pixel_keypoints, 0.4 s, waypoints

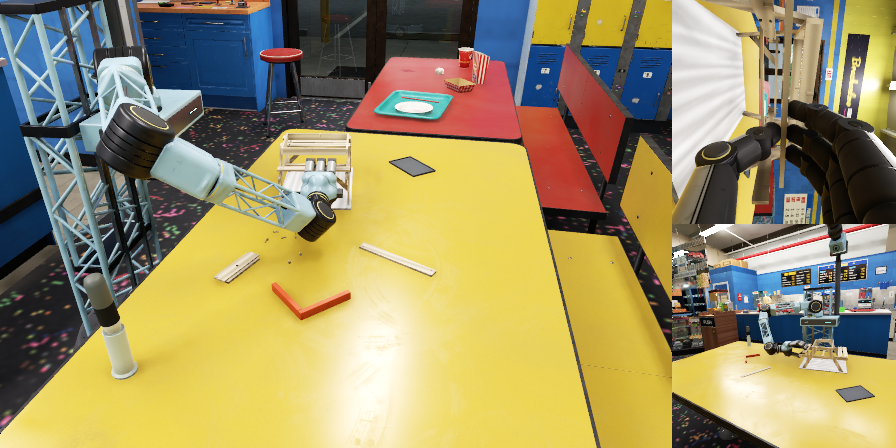R -39 -156 1521, 5 -53 84, -1 -85 -53, 2, tips 0 -14 176, 30 11 179, 0 11 178, -30 12 178. Base. Camera 729, -1 -87 -49

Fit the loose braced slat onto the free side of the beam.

R483448502486422500486416503t500504499i500498499m500498499r500497499 B500500500
